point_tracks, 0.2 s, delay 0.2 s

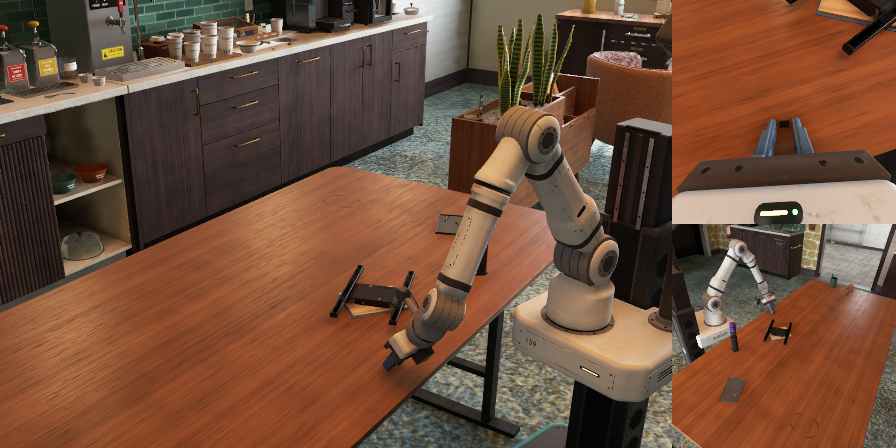R 123 294 1658, -38 58 72, 76 -25 60, 22. Base. Camera 930, 0 -92 -39
0: (418.1, 334.0, 1.571)
1: (385.6, 364.4, 1.645)
2: (399.7, 357.3, 1.670)
base: (0.000, 0.000, 0.000)

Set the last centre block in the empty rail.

0: (418.1, 334.0, 1.571)
1: (389.3, 362.5, 1.652)
2: (396.0, 359.1, 1.664)
